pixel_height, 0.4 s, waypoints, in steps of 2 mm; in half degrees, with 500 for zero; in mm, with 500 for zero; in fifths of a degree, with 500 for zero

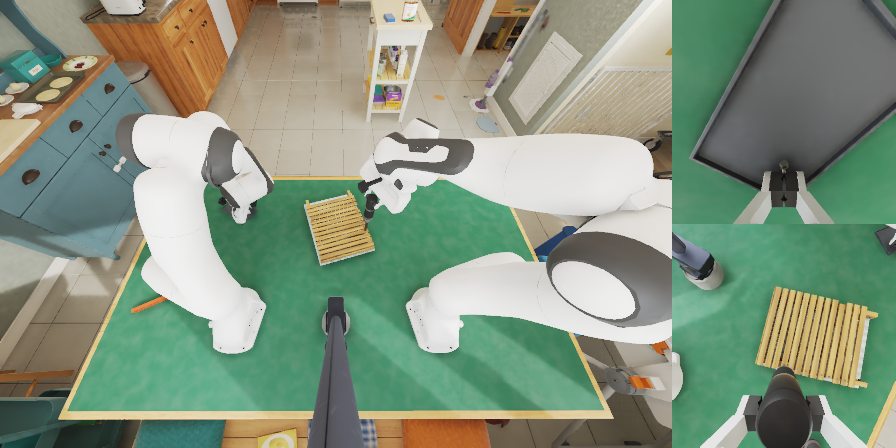R 126 627 457, -40 89 -23, -50 0 87, 36. L -411 877 584, 0 100 0, 0 0 100, 2. Head 0 60. Camera 1656, 0 87 50, 100 0 0

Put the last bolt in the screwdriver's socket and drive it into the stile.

R371199515500500500490 L247207395500500500498 E500500
